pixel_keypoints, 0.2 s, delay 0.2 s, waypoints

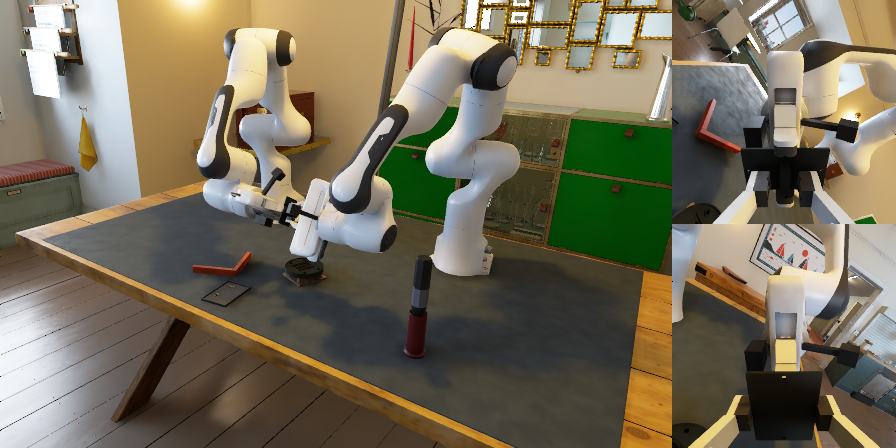R -129 -33 1266, 83 22 -51, -46 -23 -86, 48. L -111 -27 1253, -83 -22 51, 30 -95 8, 23. Camera 633, 3 -94 -35

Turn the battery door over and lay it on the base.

R416467500456484497444476503 L492497502456477501454487503
